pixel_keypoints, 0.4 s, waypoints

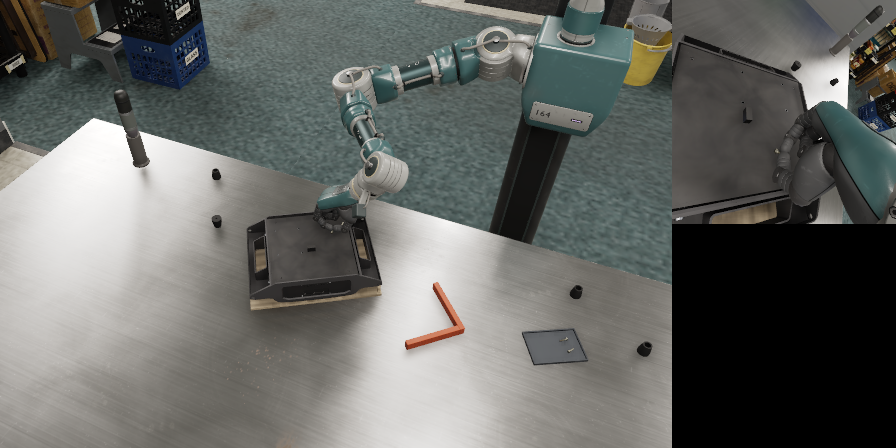R -7 15 1283, -2 70 71, -93 -27 25, 0, tips 18 39 106, 19 52 108, 7 45 64, -10 43 57, -21 41 52. Base. Camera 1010, 1 -70 -71

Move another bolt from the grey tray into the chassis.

R502450506t500503499i500496497m500500501r500500500l500500500 B500500500
